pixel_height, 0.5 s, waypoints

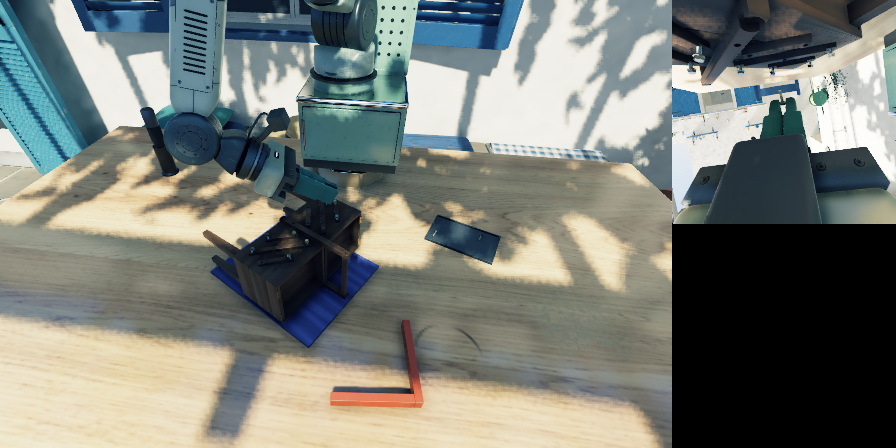R -10 324 450, 86 51 9, -11 0 99, 6. Camera 502, 1 66 75, 100 -1 0

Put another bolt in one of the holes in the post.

R281203158501525470494
